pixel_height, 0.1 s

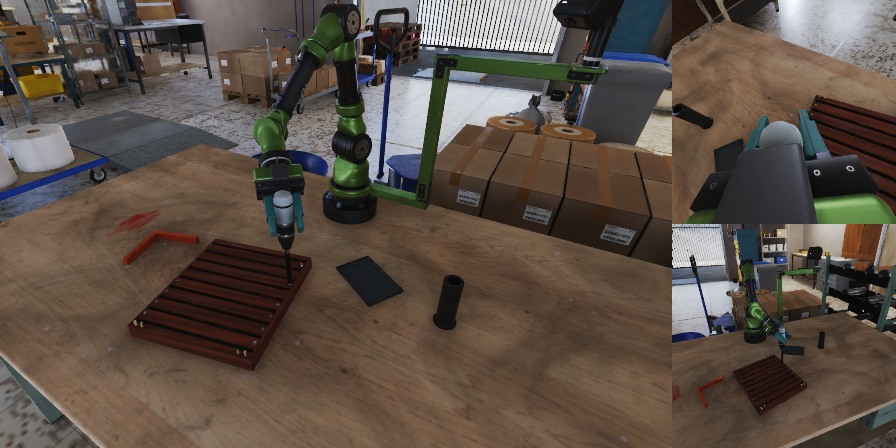R -92 382 578, 21 58 -79, -97 0 -25, 41. Camera 586, 0 54 84, 100 -1 0

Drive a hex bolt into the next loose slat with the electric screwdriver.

R286225204501500500490
